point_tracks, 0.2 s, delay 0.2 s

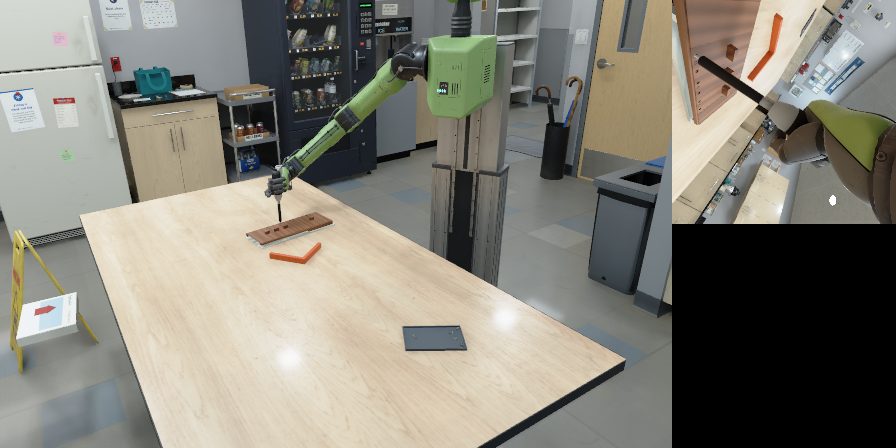R -270 -122 1860, -84 29 -46, 53 34 -77, 0, tips 35 64 102, 20 38 67, 5 37 67, -10 35 61. Base. Camera 778, -4 -92 -40
0: (290.0, 181.2, 1.915)
1: (259.7, 188.6, 1.868)
2: (262.1, 190.2, 1.852)
3: (0.035, 0.064, 0.102)
4: (0.020, 0.038, 0.067)
5: (0.005, 0.037, 0.067)
6: (-0.010, 0.035, 0.061)
base: (0.000, 0.000, 0.000)

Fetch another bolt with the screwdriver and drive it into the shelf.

0: (290.1, 181.0, 1.914)
1: (259.8, 188.5, 1.868)
2: (262.2, 190.1, 1.852)
3: (0.035, 0.065, 0.101)
4: (0.020, 0.044, 0.057)
5: (0.005, 0.046, 0.059)
6: (-0.010, 0.045, 0.053)
